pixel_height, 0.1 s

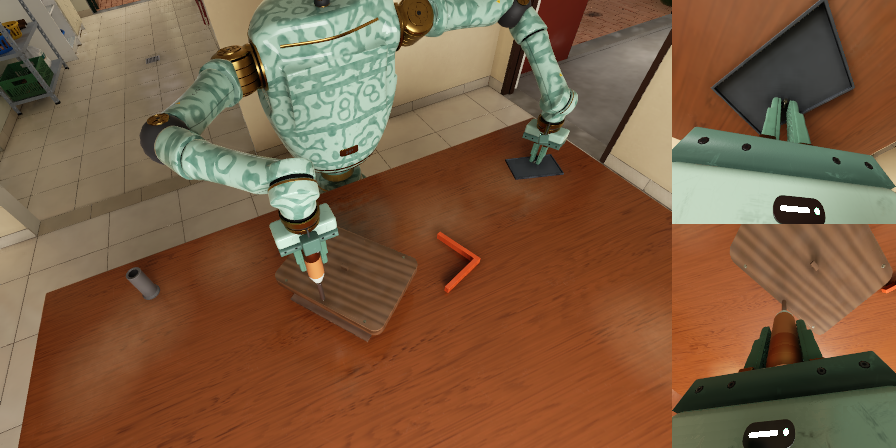R -114 587 421, -1 100 1, 93 0 37, 34. L 559 824 934, 0 100 0, -72 0 69, 10. Base. Camera 840, -9 75 65, 99 11 0

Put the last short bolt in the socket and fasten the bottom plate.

R312259254500500500490 L536157016 B500500500
